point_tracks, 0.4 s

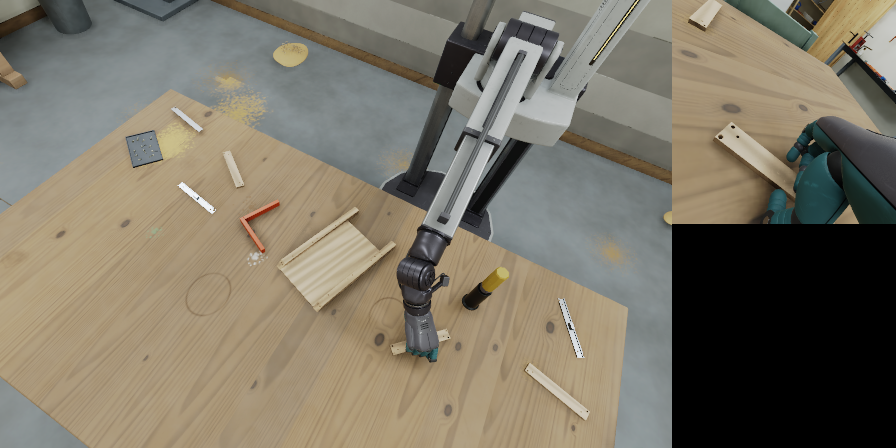R 216 312 941, -7 55 83, 28 81 -51, 18, tips 17 22 105, 17 73 105, 7 36 87, -8 31 79, -18 32 70. Base. Camera 943, 7 -54 -84
0: (430.9, 328.1, 0.841)
1: (414.8, 335.0, 0.951)
2: (420.6, 349.3, 0.932)
3: (0.017, 0.022, 0.105)
4: (0.017, 0.073, 0.105)
5: (0.007, 0.036, 0.087)
6: (-0.008, 0.031, 0.079)
7: (-0.018, 0.032, 0.070)
base: (0.000, 0.000, 0.000)

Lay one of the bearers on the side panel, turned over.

0: (430.7, 328.6, 0.843)
1: (414.7, 335.5, 0.953)
2: (420.5, 349.8, 0.933)
6: (-0.009, 0.031, 0.078)
7: (-0.018, 0.033, 0.071)
